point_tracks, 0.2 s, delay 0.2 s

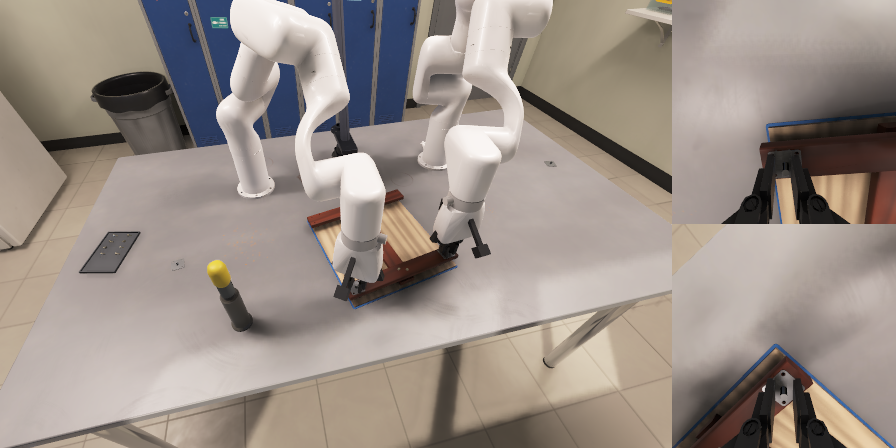R 48 132 712, 0 71 71, -92 -27 27, 18. L 288 55 783, 3 70 71, -95 24 -19, 18. Camera 658, -2 -71 -71
0: (358.3, 246.0, 0.627)
1: (363.4, 282.5, 0.707)
2: (348.0, 277.2, 0.717)
10: (460.0, 210.0, 0.698)
11: (441.3, 246.4, 0.780)
12: (454.3, 242.7, 0.787)

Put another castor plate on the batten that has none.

0: (354.8, 236.4, 0.610)
1: (360.4, 274.7, 0.690)
2: (344.7, 269.9, 0.700)
10: (464.9, 199.7, 0.682)
11: (445.3, 238.2, 0.762)
12: (458.4, 234.1, 0.771)
